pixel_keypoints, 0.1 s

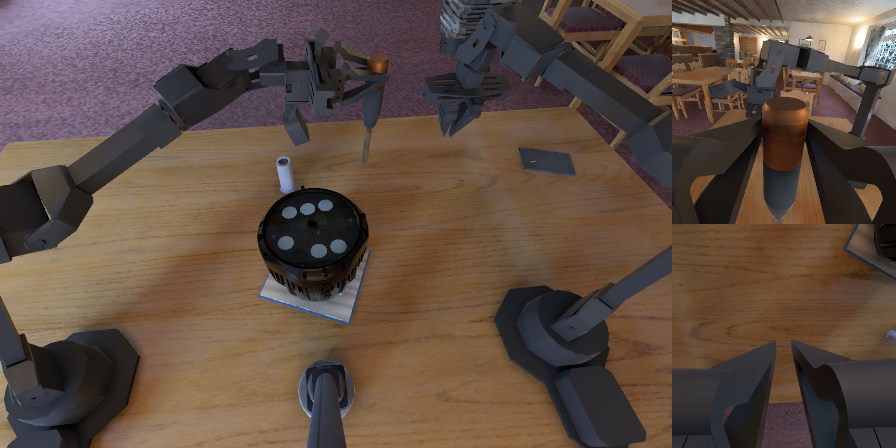R 226 -190 623, -5 51 86, -99 10 -12, 13. L 62 -220 456, 98 -7 18, 16 79 -59, 30. Head -6 54. Camera 659, 0 -59 -81

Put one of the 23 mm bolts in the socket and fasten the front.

R653272525635353518616353523 L476289500561302500553278494
